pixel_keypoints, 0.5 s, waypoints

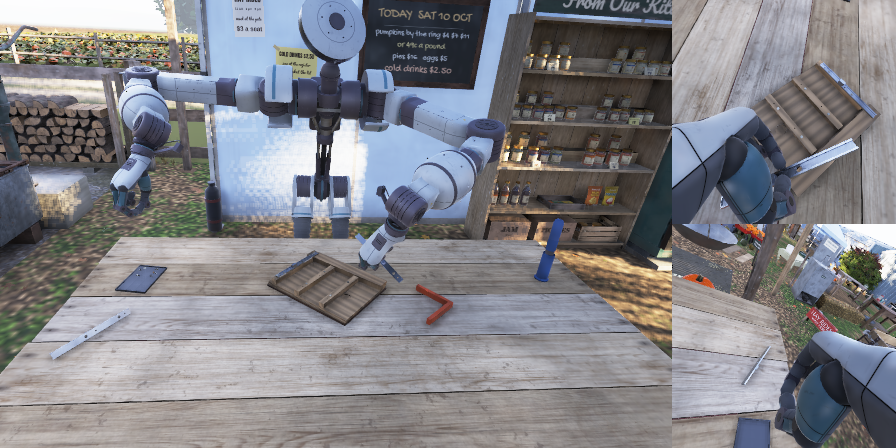R -581 -29 1145, -5 90 43, -43 37 -82, 0, tips 24 50 133, 28 67 135, 9 55 89. L 131 106 1197, 22 39 90, 72 -68 12, 3, tips 24 -41 134, 27 -72 135, 9 -56 78. Base. Camera 750, 5 -90 -43

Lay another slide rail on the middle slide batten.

R294425500t501500500i500500500m500500499 L507511544518546523514547527t501493497i501507496m500500500 B500500500
